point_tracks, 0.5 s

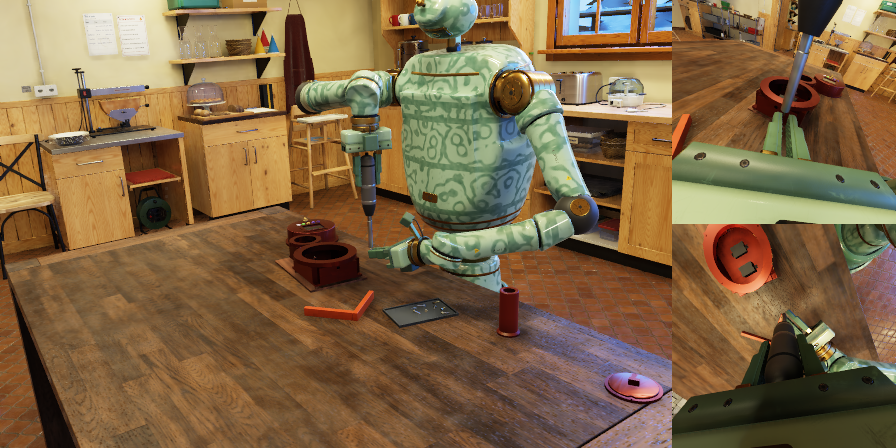R 76 -105 1453, 6 96 29, 97 -12 21, 36. L 97 71 1498, -72 6 70, 66 -26 70, 7. Base. Camera 615, -6 -96 -29
0: (364.7, 128.7, 1.418)
1: (355.6, 180.3, 1.447)
2: (378.0, 177.8, 1.459)
10: (413.9, 250.5, 1.414)
11: (377.9, 250.3, 1.507)
12: (371.1, 253.6, 1.488)
base: (0.000, 0.000, 0.000)

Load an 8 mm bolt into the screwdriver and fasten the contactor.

0: (361.0, 122.5, 1.420)
1: (354.0, 173.9, 1.450)
2: (372.4, 172.0, 1.460)
10: (417.7, 250.9, 1.399)
11: (384.5, 252.2, 1.499)
12: (376.6, 255.4, 1.480)
